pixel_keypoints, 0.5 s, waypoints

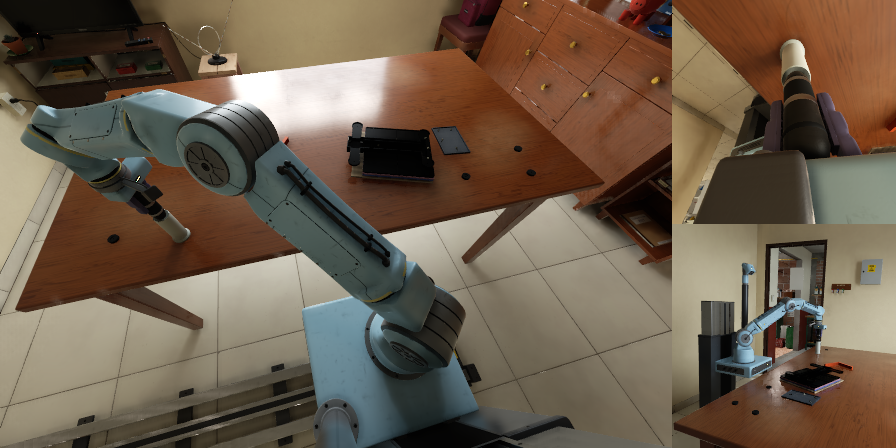R -443 -38 577, 0 54 84, 11 -84 54, 33. Base. Camera 624, 0 -54 -84

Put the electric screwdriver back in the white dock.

R267418502299493493315455510 B500500500
